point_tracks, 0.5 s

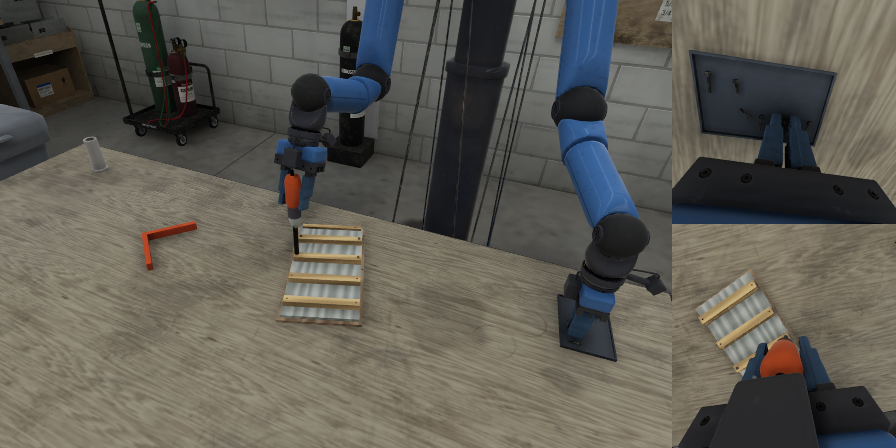R -90 -49 919, -18 94 30, -89 -28 35, 39. L 468 202 840, 0 82 58, -39 53 -75, 10. Base. Camera 665, 1 -82 -58
0: (301.8, 144.1, 0.883)
1: (304.7, 203.8, 0.909)
2: (281.1, 196.4, 0.929)
10: (597.4, 281.3, 0.771)
11: (575.9, 332.4, 0.829)
12: (575.5, 321.3, 0.852)
base: (0.000, 0.000, 0.000)

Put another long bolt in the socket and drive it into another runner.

0: (301.8, 147.1, 0.887)
1: (297.1, 204.0, 0.919)
2: (288.6, 201.3, 0.927)
10: (596.7, 281.5, 0.771)
11: (575.3, 332.6, 0.829)
12: (575.0, 321.5, 0.851)
